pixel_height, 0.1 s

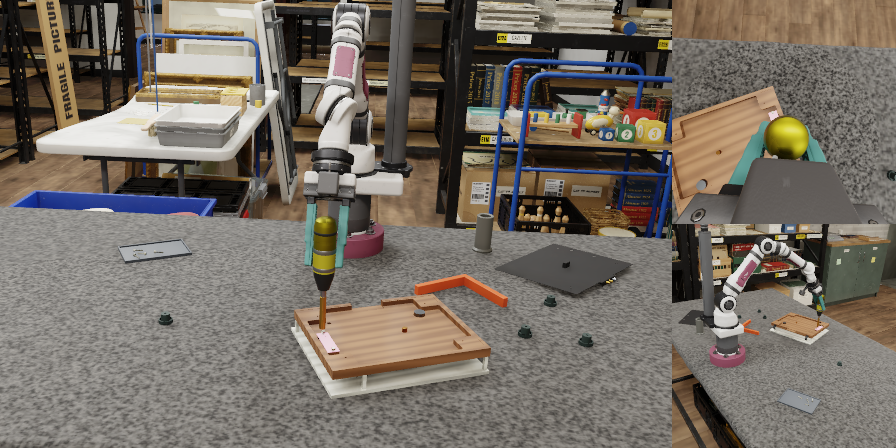R -4 426 1050, -5 89 -45, -99 0 11, 37. Camera 608, 1 33 94, 100 -4 0

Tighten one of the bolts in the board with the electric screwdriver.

R323258184500500500464
